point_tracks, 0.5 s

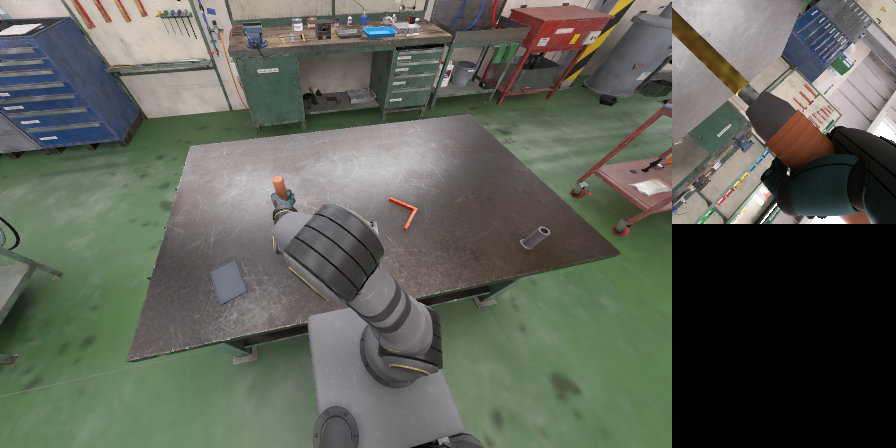R -132 -110 694, 43 -67 60, -90 -32 29, 0, tips 30 55 85, 16 30 60, 5 29 59. Base. Camera 1542, 0 -59 -80
0: (268.8, 212.3, 0.621)
1: (295.1, 188.3, 0.691)
2: (289.6, 186.6, 0.697)
3: (0.030, 0.055, 0.085)
4: (0.016, 0.030, 0.060)
5: (0.005, 0.029, 0.059)
base: (0.000, 0.000, 0.000)

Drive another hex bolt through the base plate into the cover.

0: (269.1, 213.3, 0.624)
1: (295.3, 189.2, 0.693)
2: (289.9, 187.5, 0.699)
3: (0.028, 0.058, 0.084)
4: (0.018, 0.038, 0.046)
5: (0.005, 0.040, 0.047)
